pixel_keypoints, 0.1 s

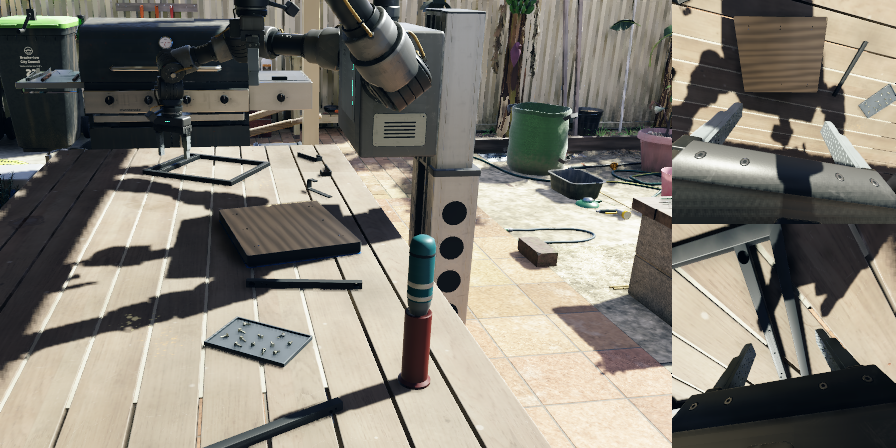R -518 -226 2074, -3 94 35, -93 -15 33, 84. L -172 -309 1350, -1 94 34, 13 34 -93, 110. Base. Camera 543, 2 -94 -34

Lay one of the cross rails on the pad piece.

R337348504354406503324399504 L415188500 B500500500
